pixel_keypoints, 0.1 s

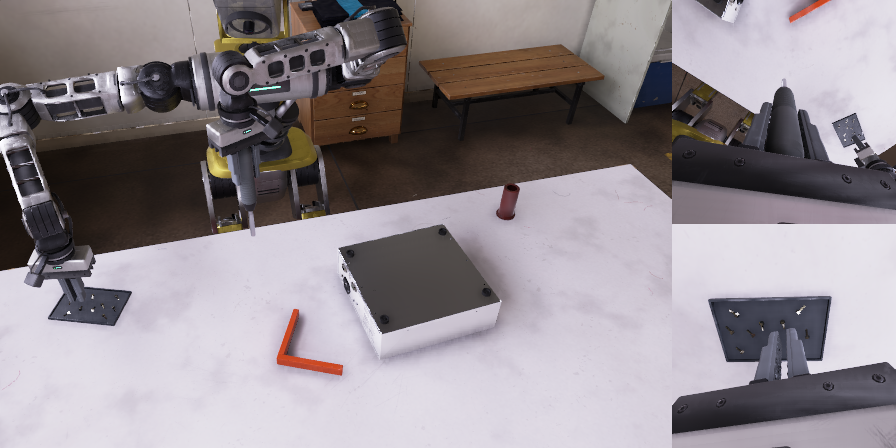R -554 152 1221, 1 76 65, -100 6 -6, 8. L -173 -96 1097, 0 76 65, -77 41 -49, 30. Base. Camera 1710, 0 -76 -65

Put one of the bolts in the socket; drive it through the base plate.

R224544500251604500233605500 L403342500406427506414421493
